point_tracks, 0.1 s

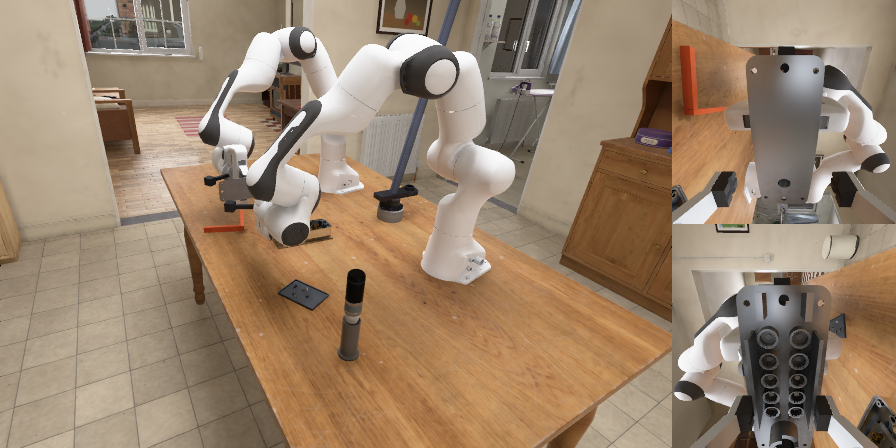R -272 -119 1150, 50 44 -75, -7 88 47, 47. L -234 -91 1102, -50 -41 76, 5 -89 -45, 79. Camera 630, 6 -89 -45
0: (233.8, 170.6, 1.240)
1: (245.0, 173.6, 1.135)
2: (245.9, 194.0, 1.166)
10: (269.5, 207.6, 1.010)
11: (253.8, 175.6, 1.079)
12: (255.2, 207.4, 1.124)

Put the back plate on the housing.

0: (234.8, 172.3, 1.233)
1: (246.2, 176.3, 1.129)
2: (246.9, 193.9, 1.155)
10: (269.5, 207.6, 1.010)
11: (253.8, 175.5, 1.079)
12: (255.2, 207.5, 1.124)
